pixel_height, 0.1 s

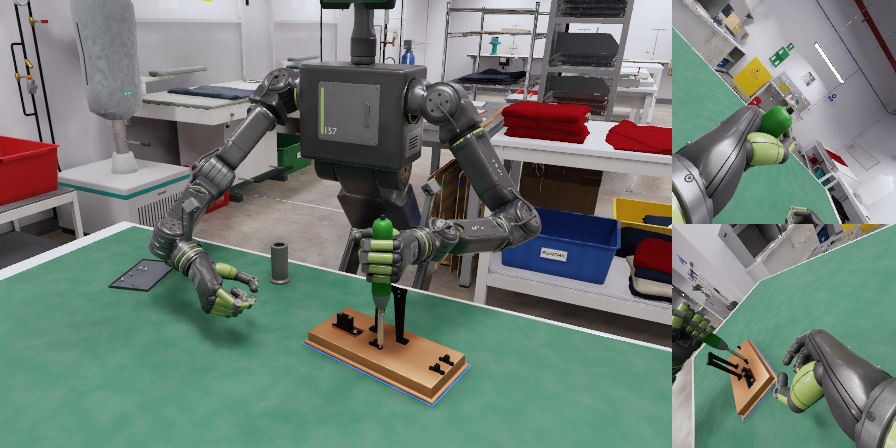R -135 473 863, 94 35 5, -1 16 -99, 4, tips 18 33 106, 18 62 108, 7 43 74, -10 40 66, -22 39 60. L 18 339 787, -99 -6 -16, -17 13 98, 0, tips 35 -63 103, 20 -36 71, 5 -35 70, -9 -30 65, -21 -29 64. Base. Camera 562, 0 36 93, 100 -1 0

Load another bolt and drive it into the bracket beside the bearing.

R258295089500500500499t500500500i500500500m500500500r500500500l500500500 L344246222500500500500t499498498i501492485m500490486r498486489l500490484 B500500500
